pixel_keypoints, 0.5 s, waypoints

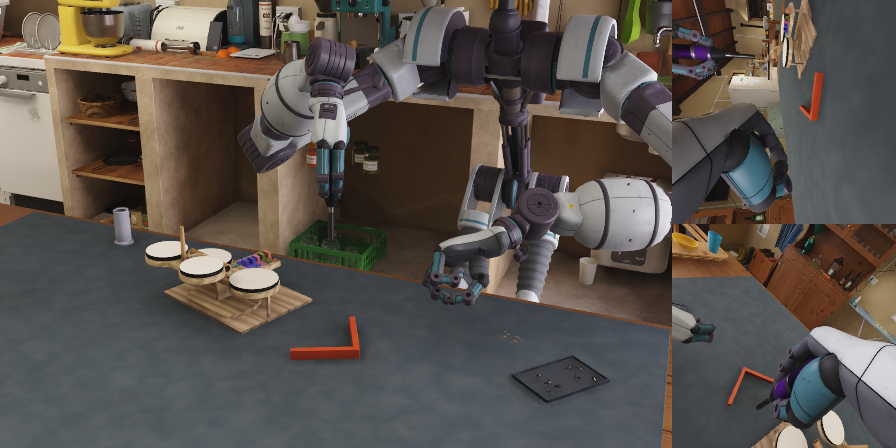R -8 -75 1539, -2 92 38, -11 38 -92, 26, tips 22 34 153, 34 79 154, 9 80 154. L 208 146 1448, -29 81 -50, 96 24 -18, 0, tips 24 -51 133, 28 -66 135, 9 -55 84. Base. Camera 1547, 0 -93 -37

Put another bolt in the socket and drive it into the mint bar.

R535347448534437444533444452t502521494i498490497m500490496 L592545530579606513569601514t500498499i500501500m500500500 B500500500
